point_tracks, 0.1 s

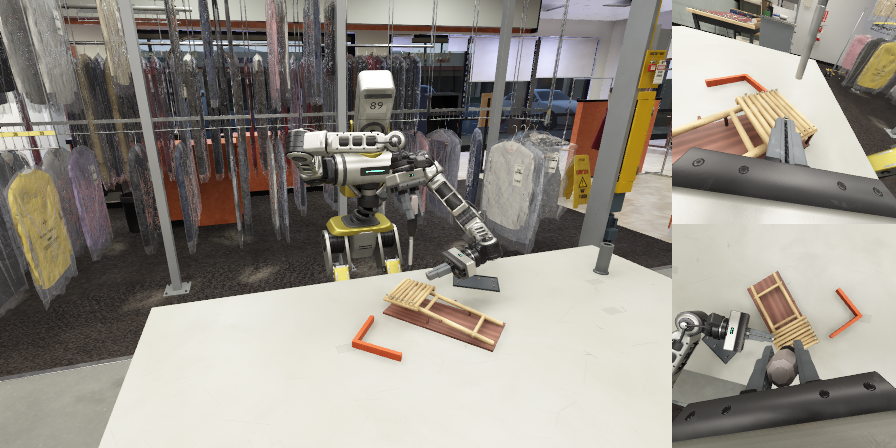R 223 -29 1050, 26 96 3, -78 23 -58, 27. L 290 157 1132, -92 38 -11, -24 -32 92, 2. Base. Camera 630, -2 -94 -34
0: (402.9, 171.6, 1.046)
1: (419.2, 210.9, 1.063)
2: (408.2, 214.5, 1.036)
10: (464.4, 259.0, 1.145)
11: (428.1, 272.7, 1.142)
12: (431.6, 275.9, 1.122)
base: (0.000, 0.000, 0.000)

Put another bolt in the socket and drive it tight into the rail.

0: (414.6, 166.2, 1.067)
1: (427.7, 205.8, 1.075)
2: (423.2, 207.2, 1.064)
10: (471.3, 255.8, 1.180)
11: (435.3, 265.5, 1.173)
12: (438.8, 268.6, 1.152)
